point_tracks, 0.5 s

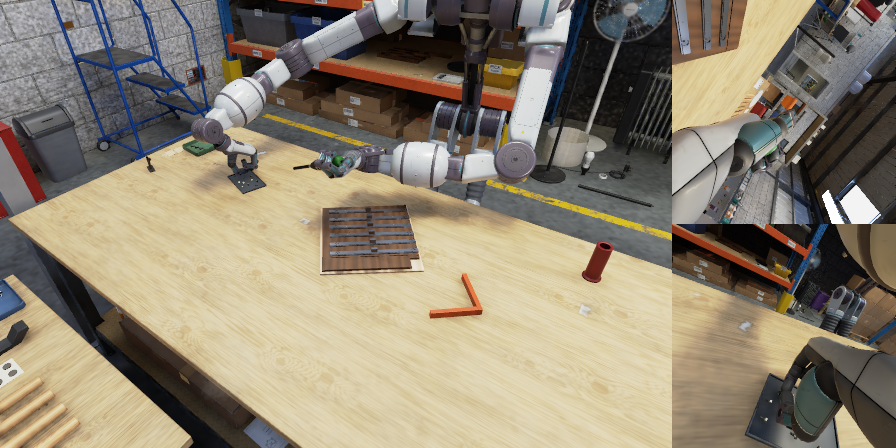R -348 -196 1655, 0 76 65, 86 -32 39, 0, tips 24 49 133, 28 65 135, 9 55 84. L -36 -228 1220, -53 -51 -67, 40 -85 34, 0, tips 85 -117 98, 32 -63 101, 7 -58 96. Base. Camera 844, -3 -80 -60
0: (240.5, 144.9, 1.577)
1: (242.4, 173.0, 1.651)
2: (247.3, 171.6, 1.659)
3: (0.024, 0.049, 0.133)
4: (0.028, 0.065, 0.135)
5: (0.009, 0.055, 0.084)
10: (344.1, 168.2, 1.300)
11: (323.6, 140.2, 1.223)
12: (320.7, 145.7, 1.216)
13: (0.085, -0.117, 0.098)
14: (0.032, -0.063, 0.101)
15: (0.007, -0.058, 0.096)
base: (0.000, 0.000, 0.000)

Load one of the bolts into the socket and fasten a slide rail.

0: (242.0, 139.2, 1.555)
1: (242.6, 167.3, 1.631)
2: (247.8, 166.5, 1.636)
3: (0.025, 0.052, 0.132)
4: (0.029, 0.064, 0.134)
10: (344.1, 167.8, 1.300)
11: (323.6, 139.7, 1.222)
12: (320.7, 145.3, 1.215)
13: (0.083, -0.117, 0.098)
14: (0.032, -0.062, 0.098)
15: (0.007, -0.058, 0.093)
